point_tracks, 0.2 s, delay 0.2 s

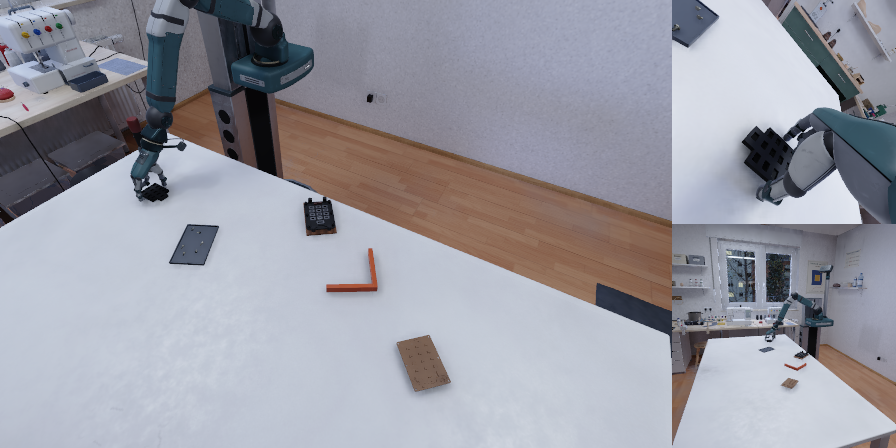R -601 -111 1168, -7 67 74, -53 60 -60, 52, tips 15 1 124, 15 92 125, 6 44 74. Base. Camera 780, 2 -70 -71
0: (139.2, 159.7, 1.080)
1: (160.2, 183.4, 1.190)
2: (141.8, 195.2, 1.147)
3: (0.015, 0.001, 0.124)
4: (0.015, 0.092, 0.125)
5: (0.006, 0.044, 0.074)
base: (0.000, 0.000, 0.000)

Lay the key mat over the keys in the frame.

0: (139.2, 159.8, 1.081)
1: (159.3, 184.1, 1.188)
2: (142.9, 194.6, 1.150)
3: (0.015, 0.006, 0.124)
4: (0.015, 0.088, 0.125)
5: (0.006, 0.043, 0.074)
